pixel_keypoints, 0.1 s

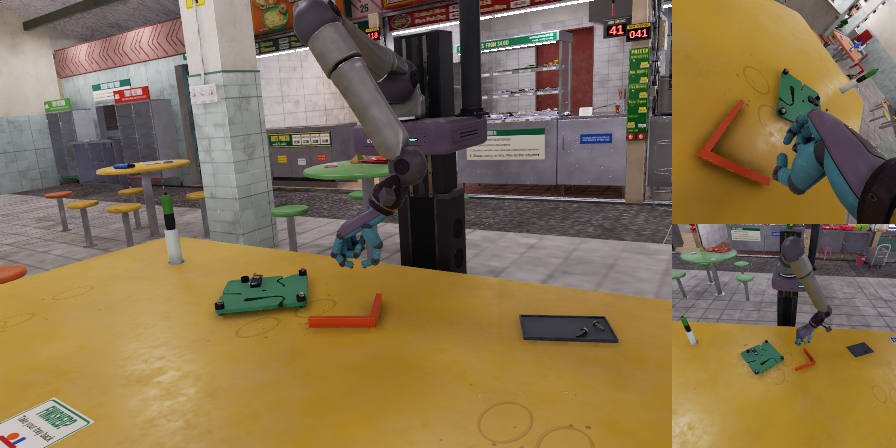R 47 94 1096, 9 96 25, -97 3 26, 6, tips 17 32 106, 18 62 108, 6 44 74, -10 40 66, -21 39 59. Base. Camera 421, -8 -97 -22

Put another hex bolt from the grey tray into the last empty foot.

R532486483541569486532571481t500500500i500500500m500500500l500500500 B500500500
